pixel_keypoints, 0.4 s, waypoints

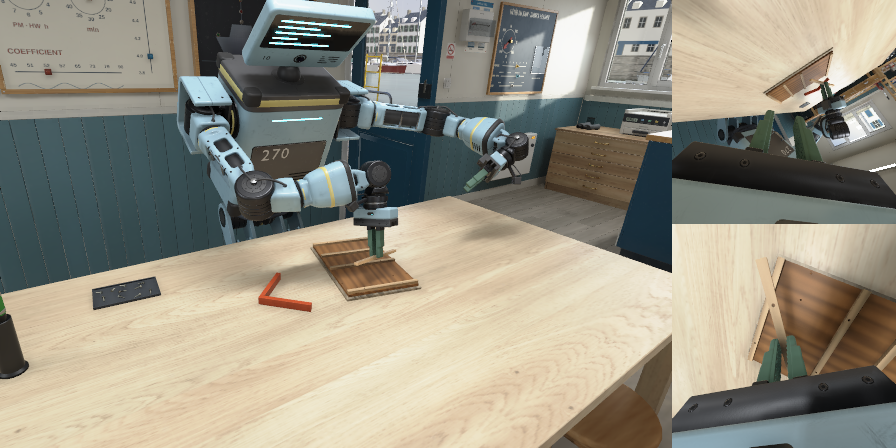R 107 77 1105, 3 99 12, -80 -4 59, 10. L 428 -122 1327, -78 62 -10, -9 -27 -96, 28. Base. Camera 1321, 3 -93 -37

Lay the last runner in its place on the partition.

R541480484541548499536544497 L659408500 B500500500
